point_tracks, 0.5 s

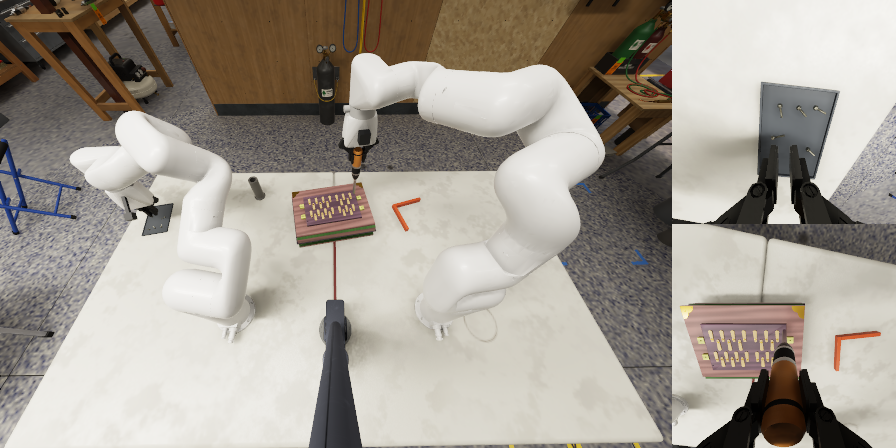R 73 -232 755, -1 55 84, 98 -15 11, 31. L -737 -56 888, 0 53 85, -95 27 -17, 12. Camera 794, 0 -53 -85
0: (360.0, 121.1, 0.655)
1: (349.1, 155.0, 0.753)
2: (363.8, 153.2, 0.758)
10: (124.9, 189.1, 0.786)
11: (144.6, 210.0, 0.885)
12: (153.3, 207.9, 0.891)

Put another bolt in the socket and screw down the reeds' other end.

0: (360.1, 123.1, 0.660)
1: (353.7, 156.0, 0.759)
2: (359.5, 155.3, 0.761)
10: (126.7, 190.0, 0.791)
11: (145.9, 211.1, 0.890)
12: (154.6, 208.4, 0.897)
